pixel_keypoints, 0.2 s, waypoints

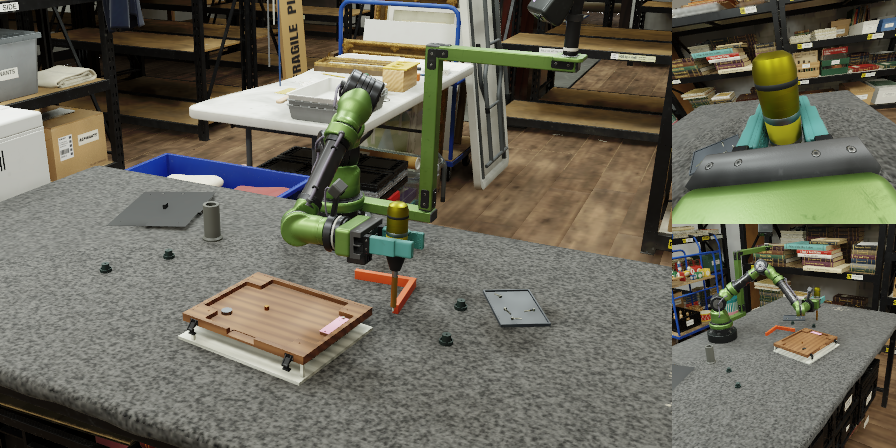R 127 35 1353, 90 14 -42, -44 26 -86, 42. Camera 731, 1 -93 -36

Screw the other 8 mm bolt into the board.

R480516494549525491537537497
